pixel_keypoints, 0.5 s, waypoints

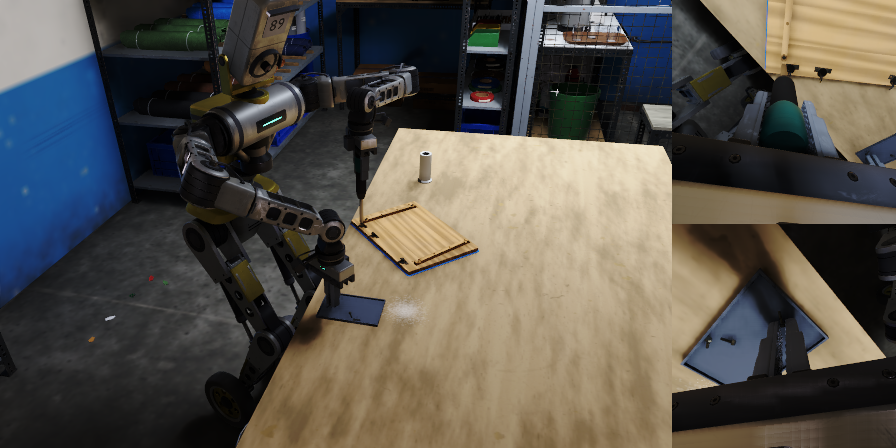R -8 183 1404, 4 86 51, -67 -35 65, 6. L 71 -144 1627, 3 85 52, 35 48 -81, 36. Base. Camera 888, -4 -86 -51

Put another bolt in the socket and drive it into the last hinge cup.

R494551500498614502493609499 L524364502527429504521419499 B500500500
